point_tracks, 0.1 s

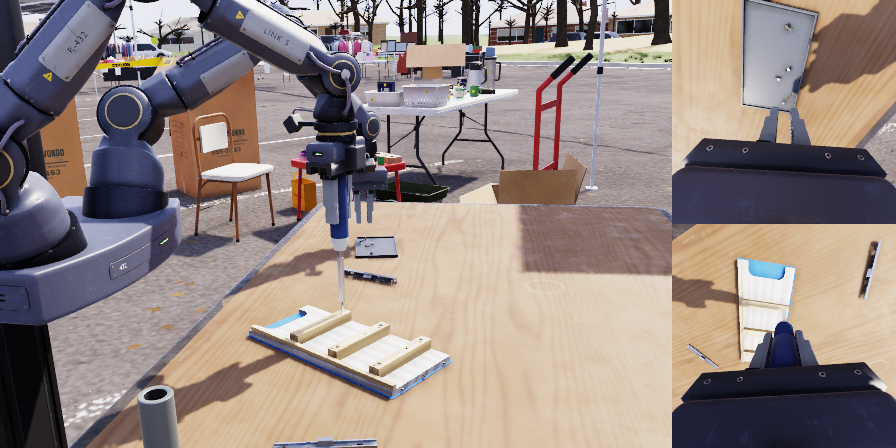R 4 -17 1064, 3 96 26, 51 -24 83, 30. L 68 -15 1570, 4 96 27, -100 5 -3, 15. Base. Camera 1231, -4 -96 -27
0: (335.2, 139.4, 1.032)
1: (329.6, 216.1, 1.043)
2: (345.2, 209.1, 1.084)
10: (361.8, 168.0, 1.538)
11: (355.8, 217.2, 1.569)
12: (370.4, 216.5, 1.570)
base: (0.000, 0.000, 0.000)

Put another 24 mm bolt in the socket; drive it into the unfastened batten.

0: (335.3, 145.2, 1.035)
1: (334.6, 219.4, 1.058)
2: (340.7, 216.6, 1.074)
